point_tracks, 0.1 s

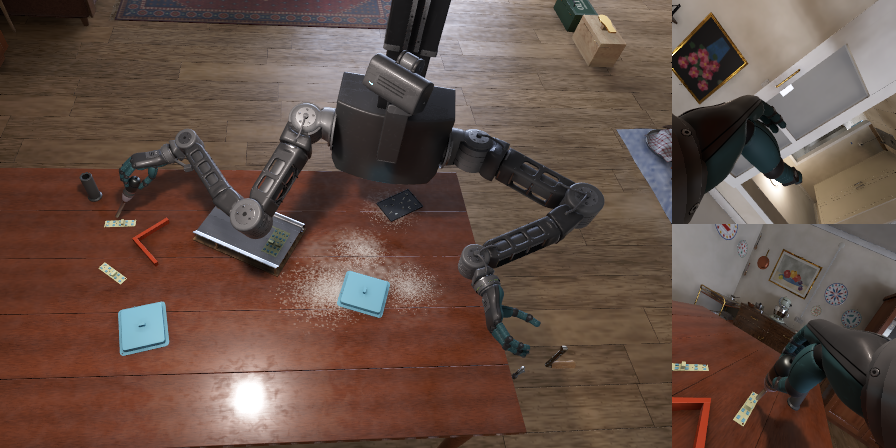R -642 -126 1581, -55 70 46, -76 -19 -63, 27, tips 15 27 124, 20 68 125, 4 70 124, -12 66 122. L 458 269 1184, 83 48 -27, 55 -65 53, 75, tips 15 -2 125, 21 -92 126, 4 -92 125, -12 -92 122. Base. Camera 1419, 8 -59 -80
0: (147.7, 154.6, 1.526)
1: (140.7, 185.0, 1.596)
2: (125.8, 181.5, 1.566)
3: (0.015, 0.027, 0.124)
4: (0.020, 0.068, 0.125)
5: (0.004, 0.070, 0.124)
6: (-0.012, 0.066, 0.122)
10: (481.2, 309.0, 1.217)
11: (533.7, 320.9, 1.209)
12: (520.1, 351.3, 1.159)
13: (0.015, -0.002, 0.125)
14: (0.021, -0.092, 0.126)
15: (0.004, -0.092, 0.125)
16: (-0.012, -0.092, 0.122)
base: (0.000, 0.000, 0.000)

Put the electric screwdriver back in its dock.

0: (147.6, 154.4, 1.526)
1: (138.2, 184.2, 1.590)
2: (128.0, 181.8, 1.570)
3: (0.018, 0.061, 0.110)
4: (0.020, 0.045, 0.117)
5: (0.005, 0.058, 0.120)
10: (481.1, 309.0, 1.216)
11: (533.6, 320.8, 1.209)
12: (519.9, 351.3, 1.159)
